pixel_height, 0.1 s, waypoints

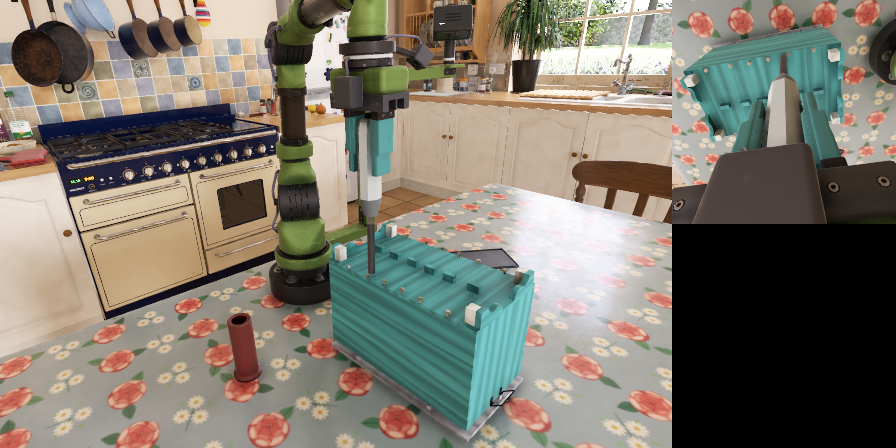R 39 138 537, 0 100 -1, -67 1 74, 32. Camera 500, -2 39 92, 100 5 0

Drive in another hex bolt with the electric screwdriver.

R383165363500500500469
